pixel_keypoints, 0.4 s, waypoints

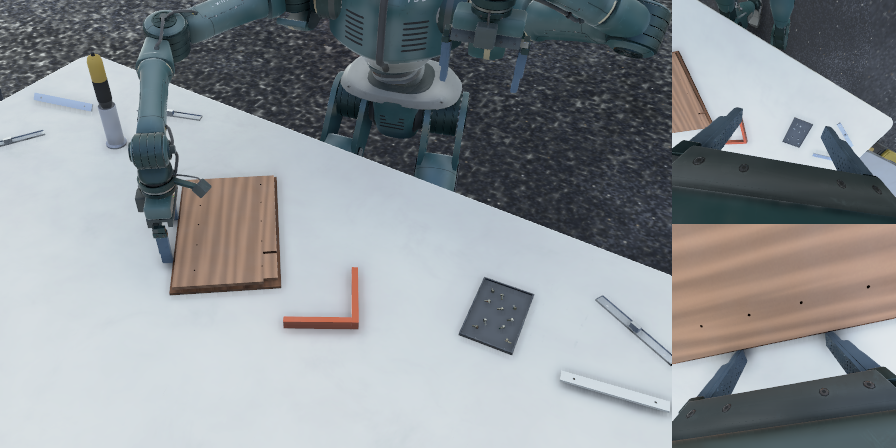R -329 22 1310, -1 73 69, 9 69 -72, 110. L 245 -249 1132, -1 73 68, 96 21 -21, 110. Base. Camera 1692, 1 -73 -68

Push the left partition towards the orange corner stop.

R346444503354481502356549503 L653182500 B500500500
